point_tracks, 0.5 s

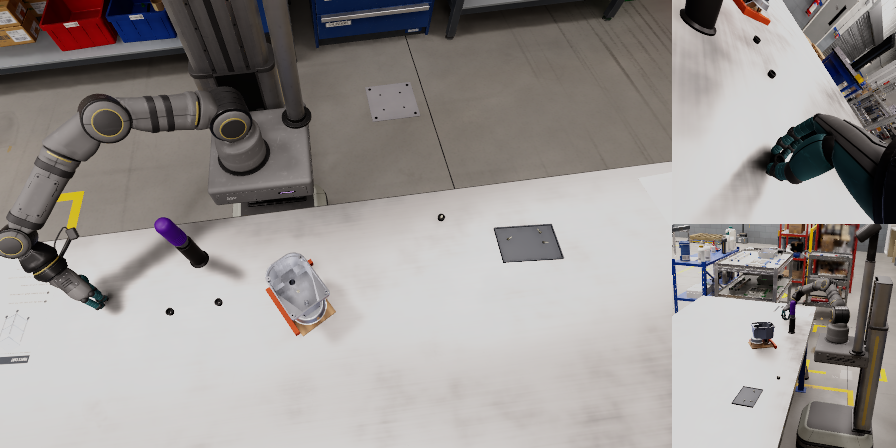R -576 178 900, 4 46 89, 69 63 -35, 12, tips 13 25 105, 20 48 106, 5 52 106. Base. Camera 870, -4 -46 -89
0: (65.2, 280.2, 0.793)
1: (95.8, 291.5, 0.905)
2: (102.0, 300.8, 0.894)
3: (0.013, 0.025, 0.105)
4: (0.020, 0.048, 0.106)
5: (0.005, 0.052, 0.106)
base: (0.000, 0.000, 0.000)

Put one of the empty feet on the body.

0: (65.4, 280.4, 0.795)
1: (97.2, 293.3, 0.905)
2: (101.0, 299.0, 0.898)
3: (0.013, 0.030, 0.104)
4: (0.020, 0.046, 0.105)
5: (0.005, 0.048, 0.105)
